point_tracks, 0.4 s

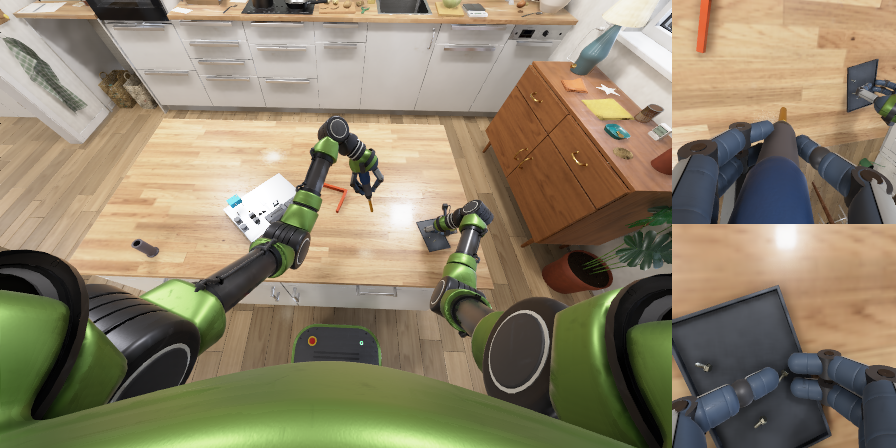R 449 34 979, 19 28 94, 98 -5 -18, 8, tips 0 -13 129, 12 12 130, -12 12 131. L 113 -124 789, 24 63 74, 96 -4 -28, 18, tips 0 17 144, 12 -18 146, -12 -20 146. Base. Camera 876, 0 -50 -87
0: (445.1, 222.9, 0.866)
1: (434.3, 230.9, 0.981)
2: (441.1, 230.6, 0.976)
3: (0.000, -0.013, 0.129)
4: (0.012, 0.012, 0.130)
5: (-0.012, 0.012, 0.131)
10: (362.1, 159.2, 0.700)
11: (372.7, 187.3, 0.783)
12: (361.8, 188.2, 0.794)
13: (0.000, 0.017, 0.144)
14: (0.012, -0.018, 0.146)
15: (-0.012, -0.020, 0.146)
base: (0.000, 0.000, 0.000)

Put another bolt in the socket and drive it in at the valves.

0: (444.9, 223.5, 0.869)
1: (434.0, 231.3, 0.984)
2: (440.7, 230.9, 0.979)
4: (0.012, 0.011, 0.130)
10: (362.0, 159.0, 0.699)
11: (370.6, 187.3, 0.784)
12: (363.9, 187.9, 0.791)
13: (0.000, -0.011, 0.130)
14: (0.012, 0.005, 0.136)
15: (-0.012, 0.007, 0.135)
